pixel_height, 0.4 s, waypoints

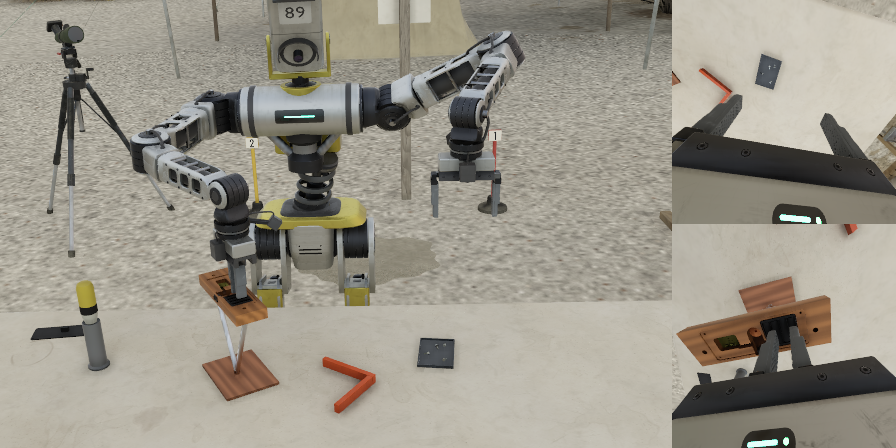R -227 695 1387, 0 100 0, 47 0 -88, 17. L 243 589 1499, 0 100 0, 100 0 -6, 110. Base. Camera 922, -2 38 93, 100 4 0

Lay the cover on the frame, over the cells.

R221258272499514500504 L464209333
